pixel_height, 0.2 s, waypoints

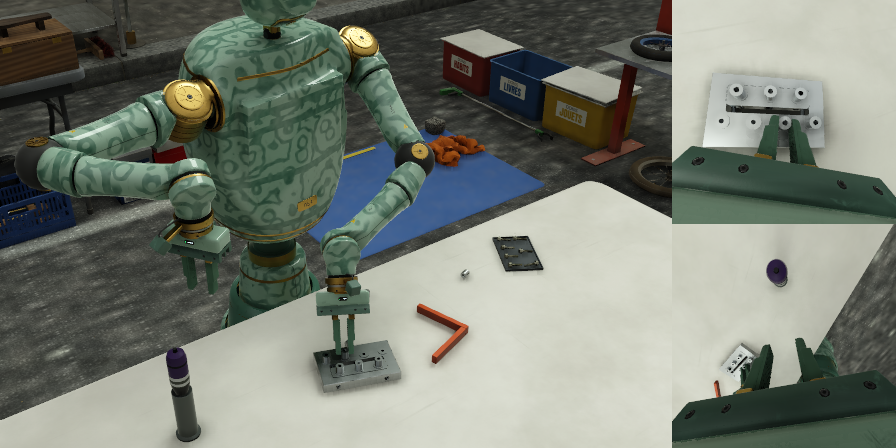R -255 840 1121, 0 100 0, -94 0 35, 32. L 5 1091 1224, 4 83 -55, -100 0 -7, 15. Base. Camera 1132, -1 54 84, 100 1 0

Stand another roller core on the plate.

R202283292500501500500 L344348038500500500485 B500500500
